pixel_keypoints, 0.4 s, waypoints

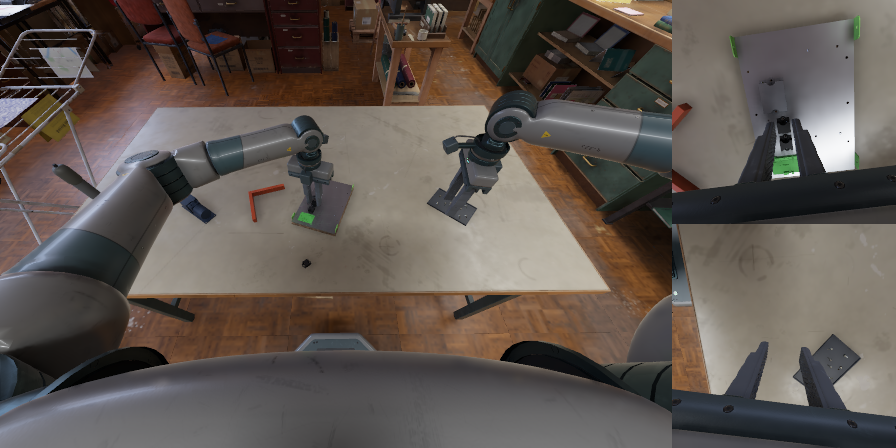R 322 -57 631, -1 55 84, 17 -82 54, 46. L -76 -82 780, -1 55 83, 95 26 -17, 24. Base. Head -1 56. Camera 644, 0 -55 -84

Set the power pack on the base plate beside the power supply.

R599439500581498497584468502 L452411447466453457450450452 B500500500 E499500
